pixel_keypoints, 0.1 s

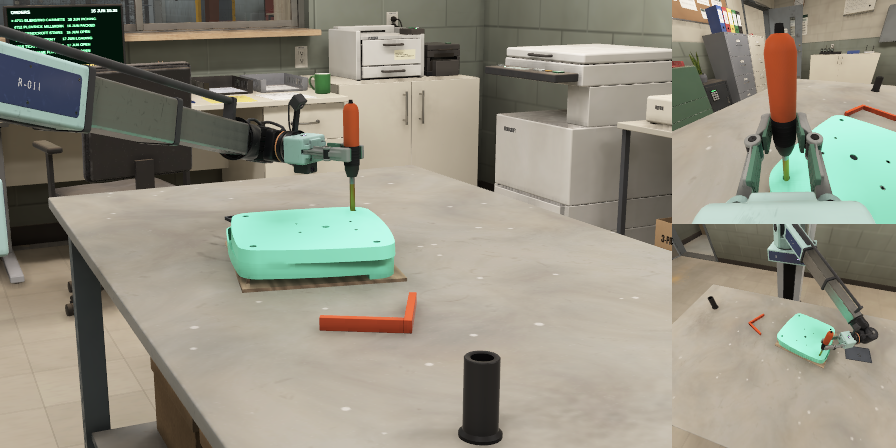R 26 -133 1839, 80 12 -59, -60 20 -78, 30. Base. Camera 473, -1 -97 -23

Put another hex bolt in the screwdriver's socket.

R462385501513391495508394508 B500500500
